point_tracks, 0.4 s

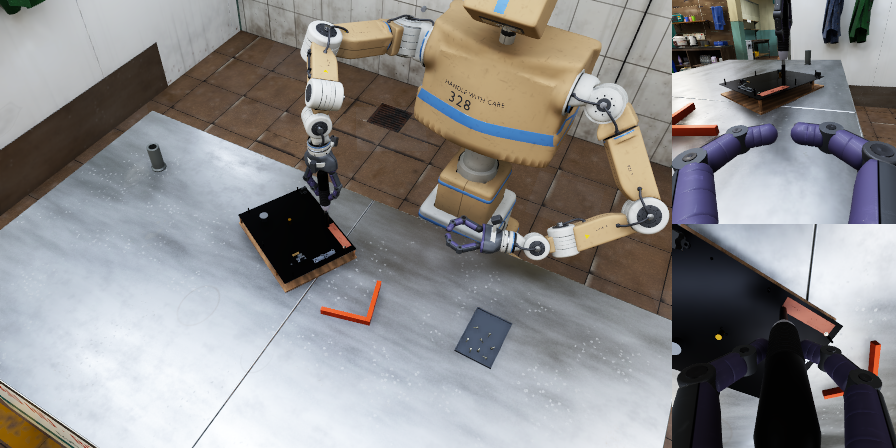R -32 -82 1535, 6 71 70, 87 31 -39, 22, tips 0 -19 145, 0 19 146. L 294 22 1531, -97 -16 18, 24 -73 64, 10, tips 0 14 130, 0 -13 131. Base. Camera 1270, 0 -66 -75
0: (319.6, 157.6, 1.451)
1: (316.7, 190.4, 1.543)
2: (330.0, 194.9, 1.527)
3: (0.000, -0.019, 0.145)
4: (0.000, 0.019, 0.146)
10: (489.5, 238.2, 1.509)
11: (444.7, 227.0, 1.540)
12: (443.4, 235.2, 1.521)
13: (0.000, 0.014, 0.130)
14: (0.000, -0.013, 0.131)
base: (0.000, 0.000, 0.000)

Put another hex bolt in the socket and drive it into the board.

0: (324.2, 156.9, 1.438)
1: (321.2, 189.5, 1.530)
2: (329.9, 192.8, 1.521)
3: (0.000, 0.009, 0.130)
4: (0.000, -0.021, 0.123)
10: (489.6, 238.2, 1.510)
11: (444.8, 226.9, 1.541)
12: (443.5, 235.3, 1.522)
